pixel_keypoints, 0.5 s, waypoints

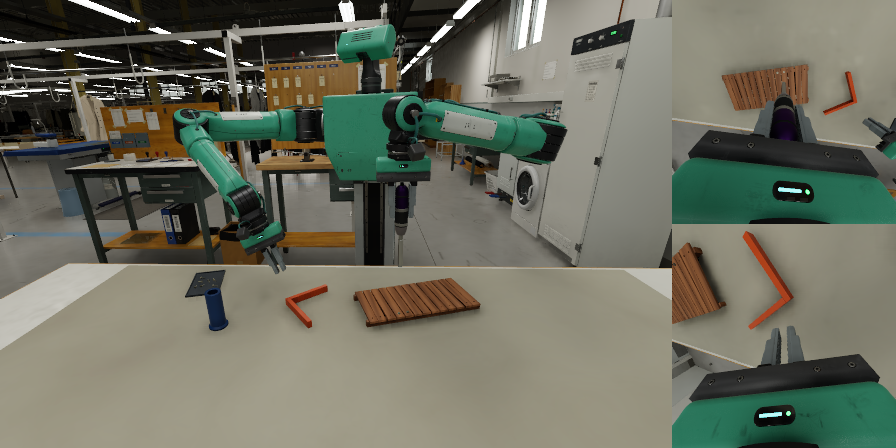R -160 123 922, 42 88 22, -91 42 5, 10. L 147 -27 732, 4 94 34, -99 1 10, 29. Base. Camera 515, -4 -94 -33

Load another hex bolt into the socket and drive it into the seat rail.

R397498544413555538408555556 L565398499560479497569478501 B500500500
